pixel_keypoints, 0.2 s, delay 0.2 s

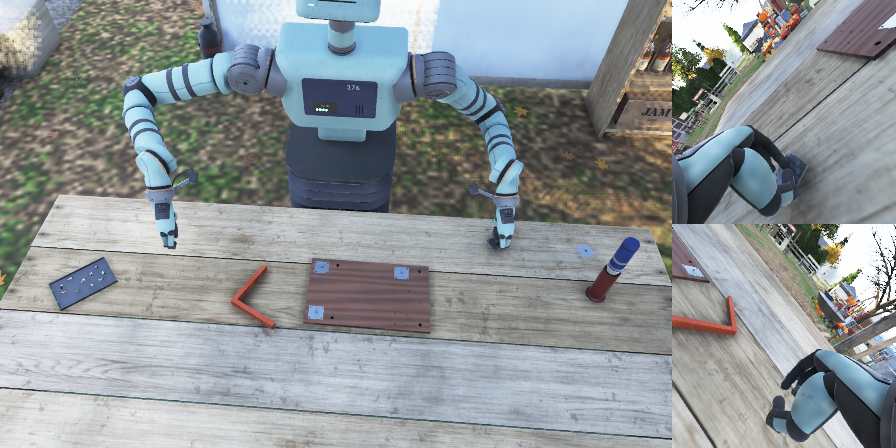R -399 44 1293, 0 64 77, 8 77 -64, 4, tips 15 27 90, 15 52 92, 6 37 62. L 435 54 1409, 1 64 77, -11 -76 63, 0, tips 15 -30 90, 16 -45 91, 6 -36 59. Base. Camera 1905, 0 -64 -77

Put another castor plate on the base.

R327477500340519500339531500t500500500i500500500m500500500 L669486484657526485659535485t500499499i500501500m500500500
